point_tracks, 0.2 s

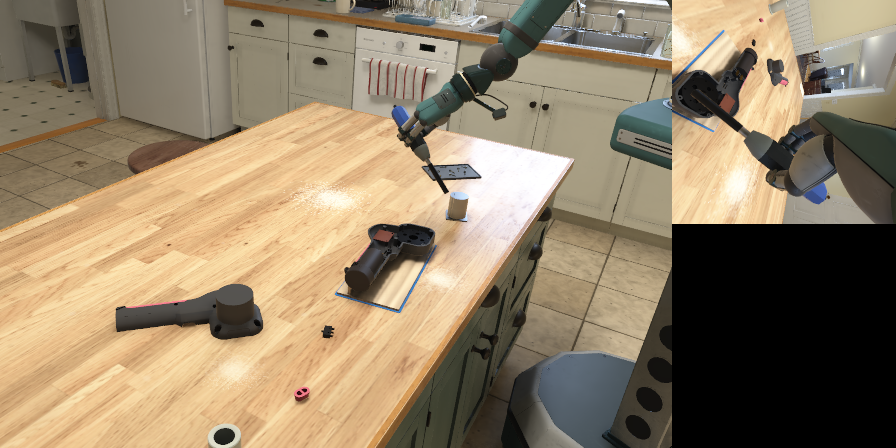R 169 -191 1280, -41 48 77, -78 26 -57, 22, tips 16 27 124, 24 64 125, 7 64 125. Base. Camera 653, 4 -88 -47
0: (441.2, 101.9, 1.187)
1: (417.9, 135.2, 1.292)
2: (404.5, 138.5, 1.268)
3: (0.016, 0.027, 0.124)
4: (0.024, 0.064, 0.125)
5: (0.007, 0.064, 0.125)
base: (0.000, 0.000, 0.000)

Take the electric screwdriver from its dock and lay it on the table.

0: (441.3, 99.9, 1.193)
1: (416.1, 133.8, 1.294)
2: (407.4, 135.8, 1.279)
3: (0.019, 0.054, 0.115)
4: (0.021, 0.047, 0.118)
5: (0.005, 0.051, 0.119)
base: (0.004, 0.000, 0.107)
